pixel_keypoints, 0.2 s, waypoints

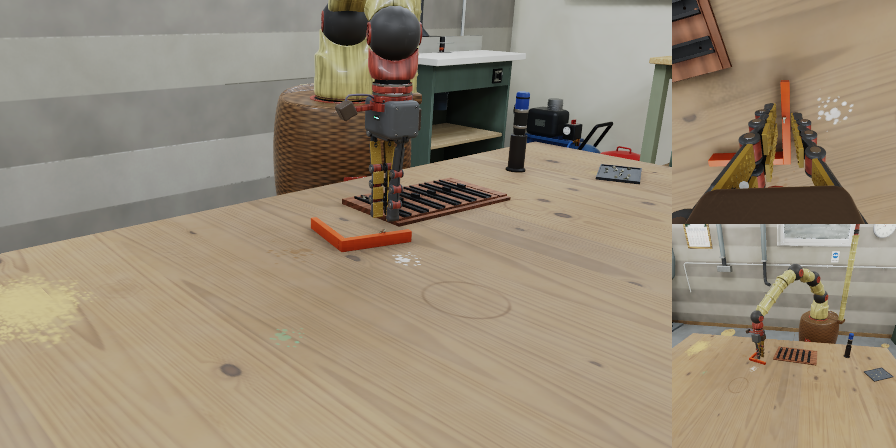R 87 -28 1106, -1 95 32, 43 29 -86, 18. Base. Camera 389, 2 -95 -32

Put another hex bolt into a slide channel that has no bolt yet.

R552382505545484502555492507 B500500500
